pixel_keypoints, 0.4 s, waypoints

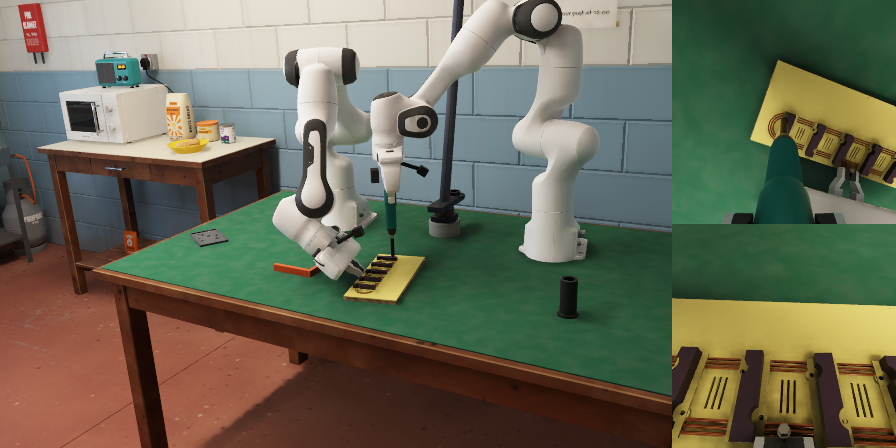R 64 129 1883, 80 60 -6, -30 31 -90, 2. L 153 -78 1935, 7 95 30, 1 30 -95, 34. Camera 729, -7 -95 -30

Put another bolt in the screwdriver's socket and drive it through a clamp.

R488532500523570498521572502 L551397501554460509553457492
